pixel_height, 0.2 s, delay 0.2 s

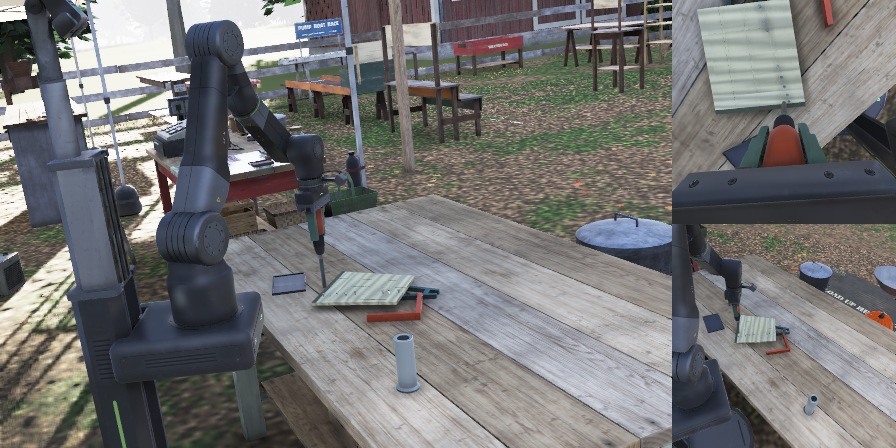R -111 546 1866, 1 100 0, -36 0 -93, 36. Base. Camera 740, -3 27 96, 99 11 0

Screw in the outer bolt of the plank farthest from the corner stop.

R317232195500500500464 B500500500
